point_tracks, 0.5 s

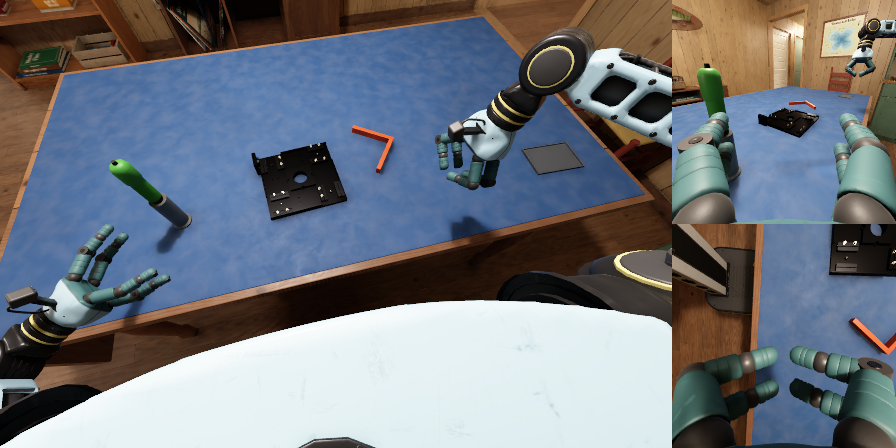R 225 -96 512, -25 50 83, -32 -85 42, 9, tips 19 -13 109, 19 13 109, -19 13 109, -19 -13 109. L -364 57 467, 62 -70 35, 79 55 -27, 112, tips 19 66 131, 19 -66 131, -19 -66 131, -19 66 131. Base. Camera 1369, 0 -44 -90
0: (494.7, 125.2, 0.413)
1: (452.5, 180.4, 0.506)
2: (445.0, 169.0, 0.518)
3: (0.019, -0.013, 0.109)
4: (0.019, 0.013, 0.109)
5: (-0.019, 0.013, 0.109)
6: (-0.019, -0.013, 0.109)
10: (67.6, 309.7, 0.424)
11: (154.7, 277.2, 0.449)
12: (112.6, 234.2, 0.485)
13: (0.019, 0.066, 0.131)
14: (0.019, -0.066, 0.131)
15: (-0.019, -0.066, 0.131)
16: (-0.019, 0.066, 0.131)
base: (0.000, 0.000, 0.000)

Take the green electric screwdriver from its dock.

0: (494.8, 125.1, 0.413)
1: (452.5, 180.2, 0.507)
2: (445.0, 168.8, 0.519)
3: (0.019, -0.012, 0.109)
4: (0.019, 0.012, 0.109)
10: (67.9, 309.3, 0.425)
11: (155.0, 276.8, 0.449)
12: (112.9, 233.9, 0.485)
13: (0.019, 0.065, 0.131)
base: (0.000, 0.071, 0.000)
